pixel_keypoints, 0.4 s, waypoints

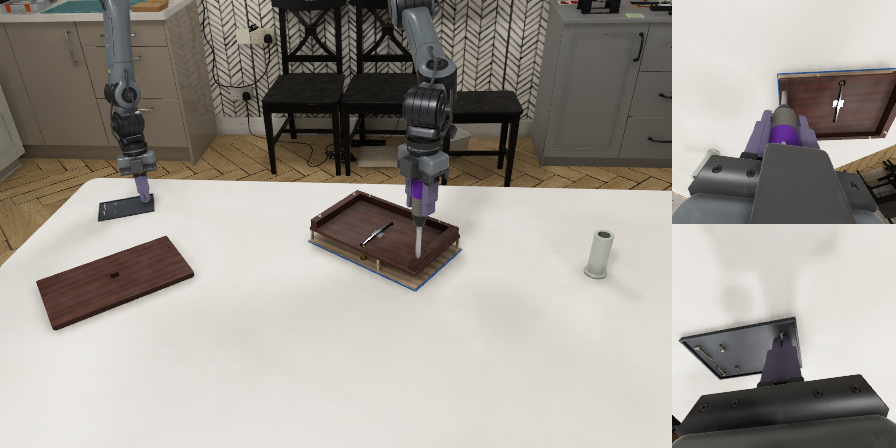R -534 -76 1633, 11 94 33, 96 -19 22, 2. L 171 -40 1180, 4 83 55, -59 -43 69, 35. Base. Camera 812, -5 -84 -54

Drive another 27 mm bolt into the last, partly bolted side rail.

R300396500307458501312457500 L586392505576466501591478506 B500500500
